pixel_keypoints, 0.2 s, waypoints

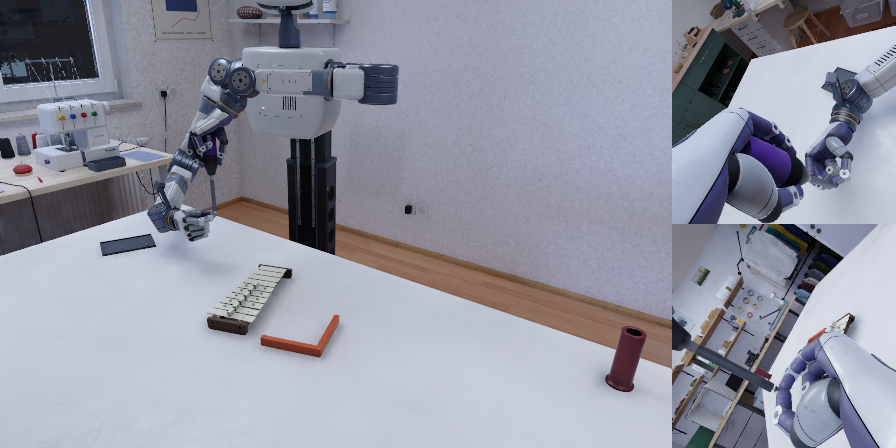R -319 -22 1290, 99 -15 -8, -2 38 -92, 0, tips 17 40 106, 19 52 108, 7 45 63, -10 43 56, -22 42 51. L -326 -162 1236, 0 93 37, 99 -5 14, 27, tips 14 -23 124, 24 -65 125, 7 -65 125, -10 -44 56, -22 -42 51. Base. Camera 617, 1 -93 -38

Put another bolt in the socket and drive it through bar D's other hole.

R339496500382483503380489497t502519486i504483486m500500501r500500500l500500500 L369334500380404499367405501t504465487i498516495m499514495r500500500l500500501 B500500500
